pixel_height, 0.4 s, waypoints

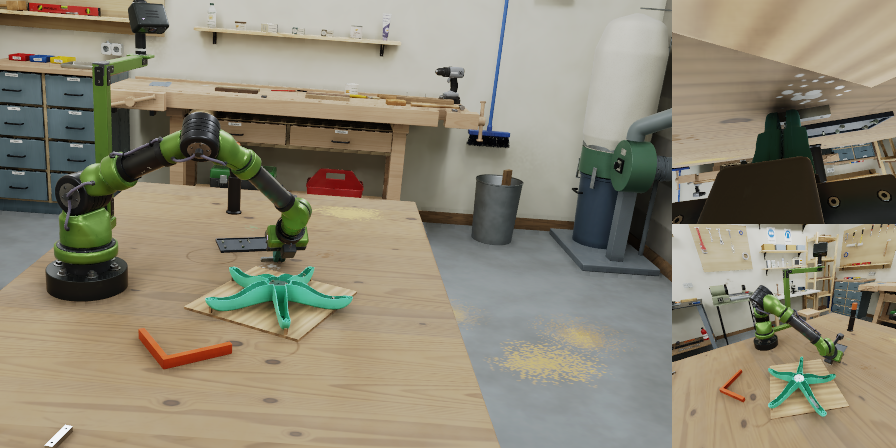R -100 606 1634, -20 72 67, -96 0 -29, 6. Camera 626, 2 30 95, 100 -7 0

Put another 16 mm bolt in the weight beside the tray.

R278254020500500500515
